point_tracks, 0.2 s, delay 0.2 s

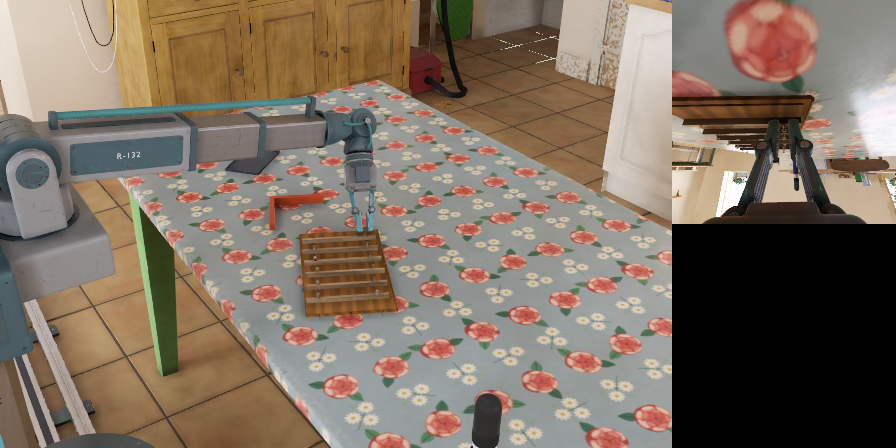R 63 3 1761, 7 99 -14, 99 -6 9, 11. Base. Camera 914, -2 -87 -50
0: (359.3, 171.6, 1.778)
1: (356.4, 224.7, 1.760)
2: (370.2, 223.9, 1.763)
base: (0.000, 0.000, 0.000)

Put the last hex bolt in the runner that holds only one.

0: (350.0, 146.4, 1.790)
1: (343.1, 199.0, 1.782)
2: (356.6, 199.3, 1.789)
